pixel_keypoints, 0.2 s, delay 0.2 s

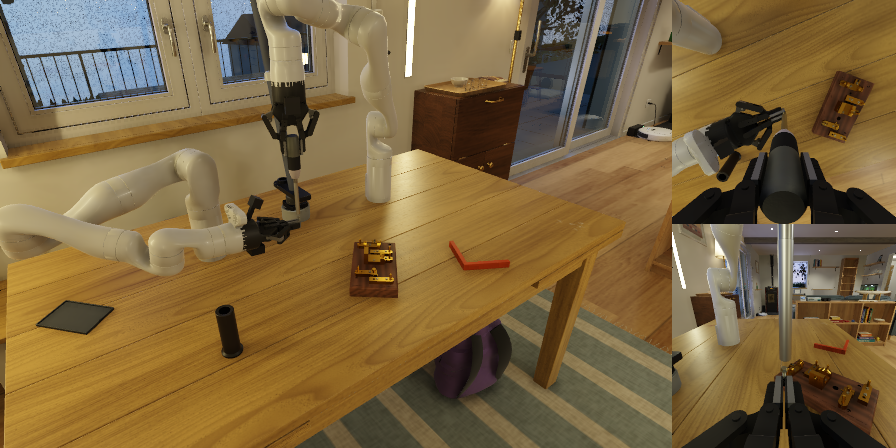R -116 3 1077, 82 -19 54, 57 37 -73, 2. L -103 -187 990, 3 89 46, 97 -13 20, 31. Camera 687, -3 -88 -48

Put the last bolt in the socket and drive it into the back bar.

R411514500453499497456501503 L452309506460385502451386509
